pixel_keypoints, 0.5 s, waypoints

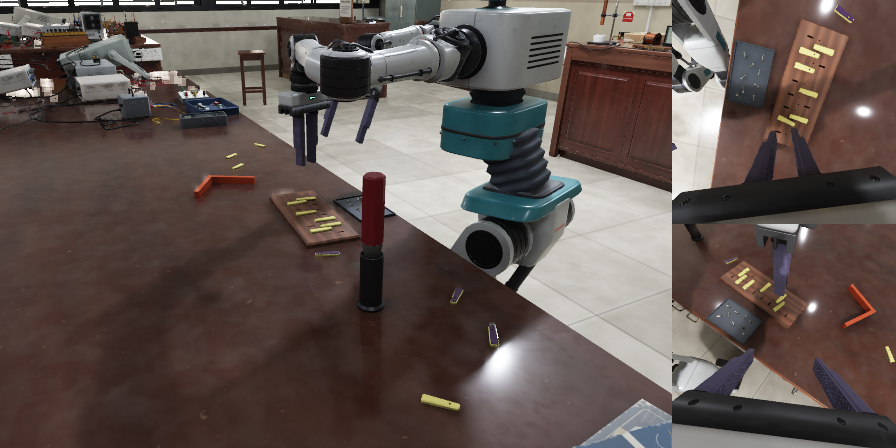R 17 -244 1422, -30 95 -1, -79 -24 56, 109. L -73 -160 1278, 0 91 40, -67 30 -68, 27. Base. Camera 489, 0 -91 -40

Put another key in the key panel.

R517305496524372496486362495 L468330493463407493476401493 B500500675
